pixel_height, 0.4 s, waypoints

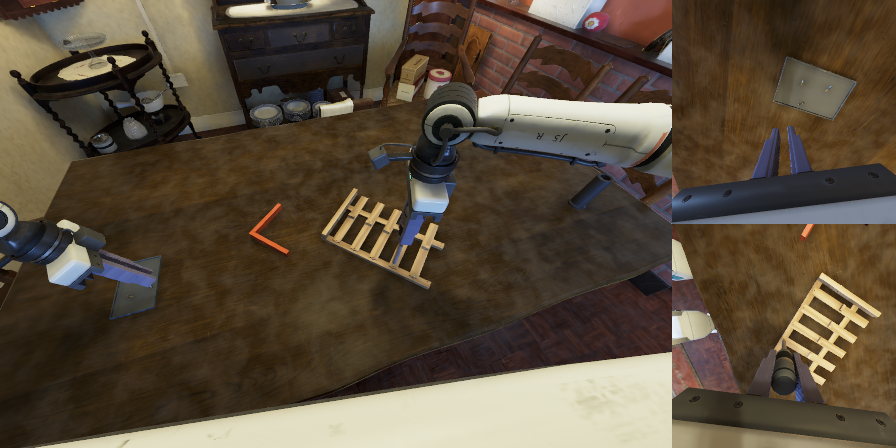R 147 433 309, 0 100 0, 11 0 99, 29. L -422 516 247, 27 95 14, -68 9 73, 15. Base. Head -7 53. Camera 601, 0 80 61, 100 0 0

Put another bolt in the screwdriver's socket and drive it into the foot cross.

R405231168500500500471 L127281076500552524495 B500500500
